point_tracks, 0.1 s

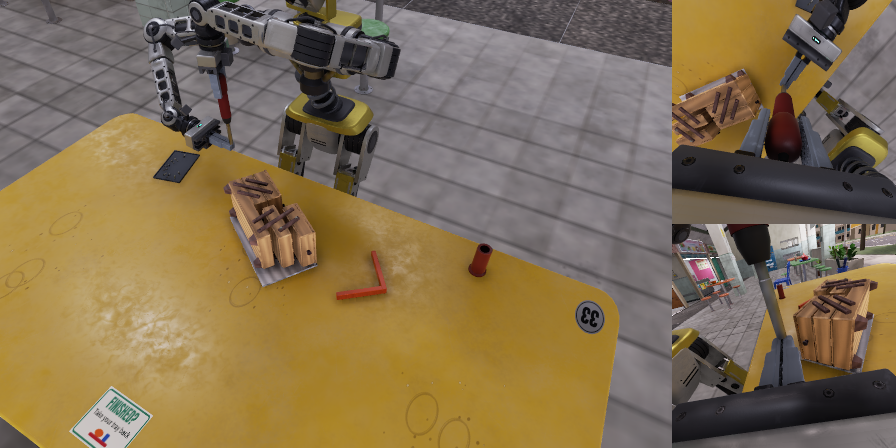R -319 -235 1378, 88 42 -23, -47 64 -60, 1. L -311 -361 1239, -1 69 73, 14 -72 68, 34. Base. Camera 1008, 0 -68 -73
0: (196.0, 129.4, 1.406)
1: (230.6, 142.5, 1.384)
2: (226.2, 146.3, 1.372)
10: (211.3, 45.3, 1.152)
11: (222.5, 83.3, 1.257)
12: (216.2, 93.8, 1.220)
base: (0.000, 0.000, 0.000)

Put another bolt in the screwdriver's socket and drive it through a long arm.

0: (196.1, 129.3, 1.406)
1: (230.5, 142.5, 1.384)
2: (226.4, 146.1, 1.372)
10: (211.4, 45.0, 1.151)
11: (220.5, 86.3, 1.245)
12: (218.2, 90.2, 1.231)
